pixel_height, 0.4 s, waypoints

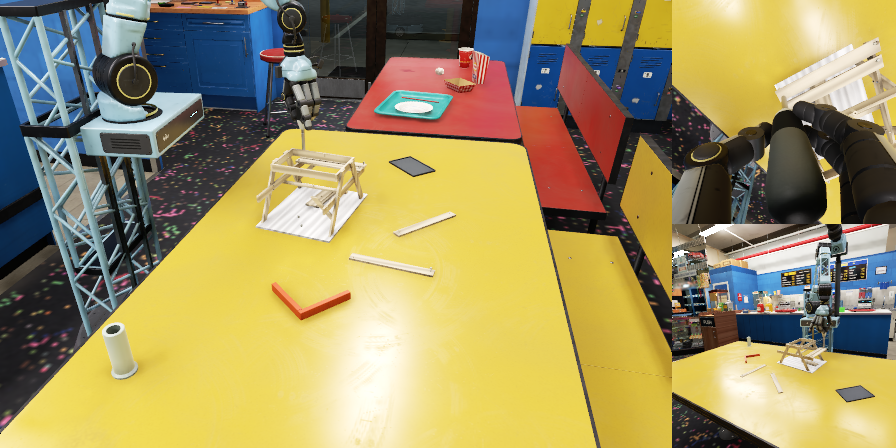R -118 483 1528, 3 100 -2, 60 -3 -80, 24, tips 0 -22 175, 30 18 177, 0 26 178, -30 95 177. Base. Camera 729, 0 49 87, 100 1 0

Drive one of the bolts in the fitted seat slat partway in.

R297113248500511500485t500523489i500481492m500477491r500500500 B500500500
